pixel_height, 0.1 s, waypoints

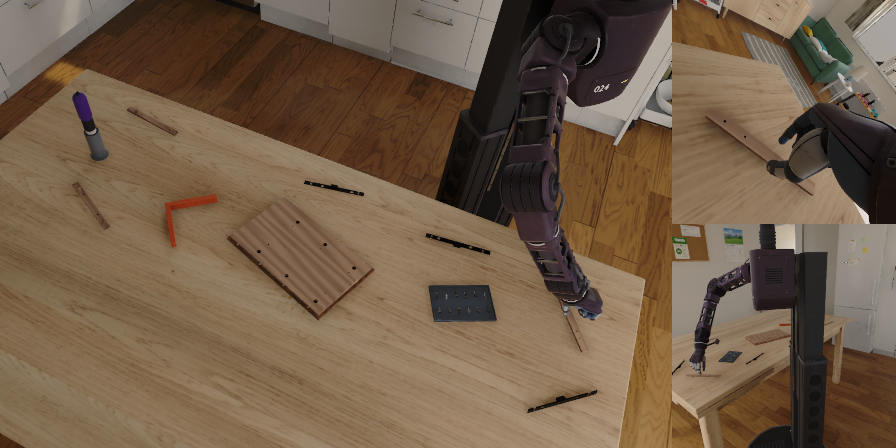R 617 1170 688, 1 100 0, 99 -1 14, 14, tips 13 20 104, 13 58 106, 5 36 62, -8 33 55, -18 33 50. Base. Camera 1208, 4 79 62, 100 -6 0

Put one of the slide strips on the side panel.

R571313024499500500499t500500500i500500500m500500500r500500500l500500500 B500500501
